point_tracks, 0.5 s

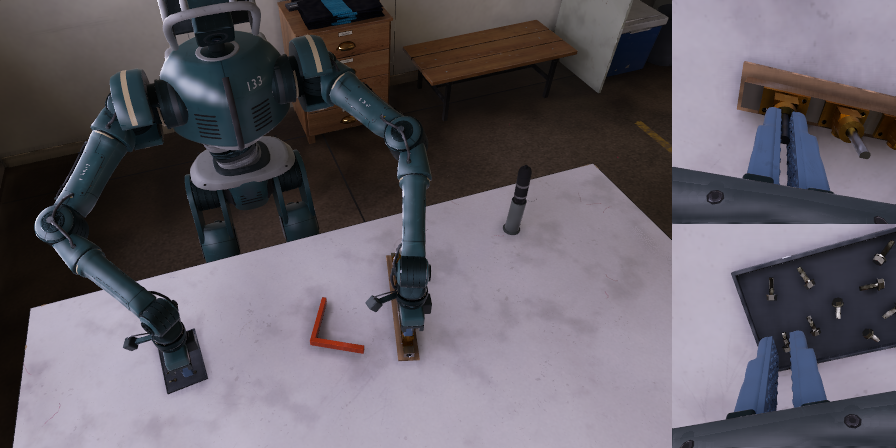R -345 332 1212, 6 69 72, -36 -66 66, 11. L 166 242 1216, 5 69 72, -3 -72 69, 7. Base. Camera 1123, -5 -69 -72
0: (171.2, 339.3, 1.126)
1: (187.0, 372.7, 1.202)
2: (184.6, 361.2, 1.223)
10: (409.6, 296.9, 1.130)
11: (406.1, 322.4, 1.226)
12: (407.5, 332.4, 1.207)
base: (0.000, 0.000, 0.000)

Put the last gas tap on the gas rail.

0: (171.1, 339.2, 1.126)
1: (186.9, 372.6, 1.202)
2: (184.5, 361.2, 1.223)
10: (409.1, 298.0, 1.133)
11: (405.3, 320.2, 1.235)
12: (407.7, 337.2, 1.203)
